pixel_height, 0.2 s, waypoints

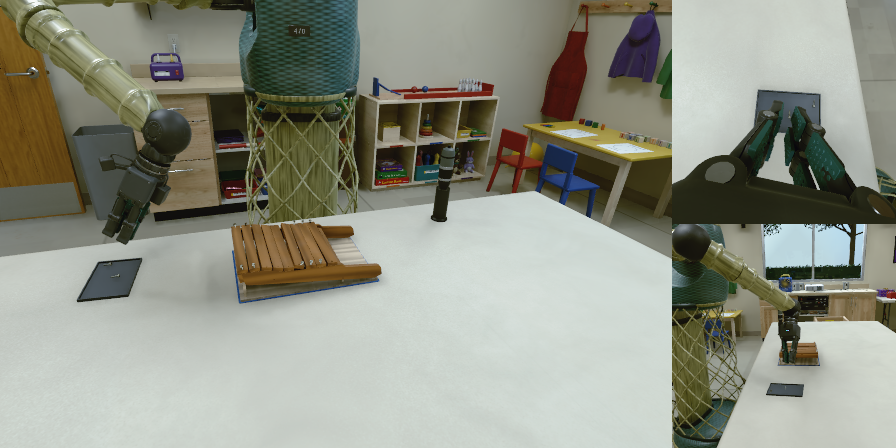R -436 392 744, -51 85 -12, -3 12 99, 14. Base. Camera 517, 1 45 89, 100 -2 0

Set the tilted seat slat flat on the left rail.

R140228128493515492500 B500500500
